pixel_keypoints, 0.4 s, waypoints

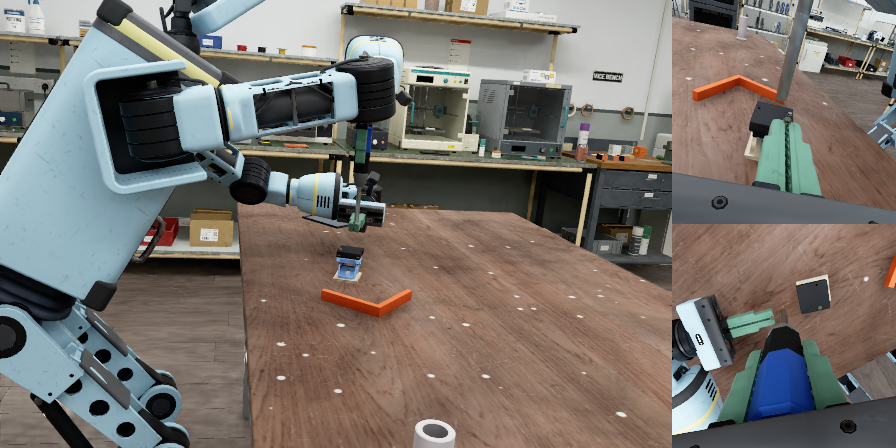R 56 -148 1327, -7 97 23, -19 21 -96, 33. L 42 5 1397, -20 34 -92, -98 -13 17, 2. Base. Camera 422, 7 -97 -23

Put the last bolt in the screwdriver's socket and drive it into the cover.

R529314500525396489524398511 L524481488513506486519508487
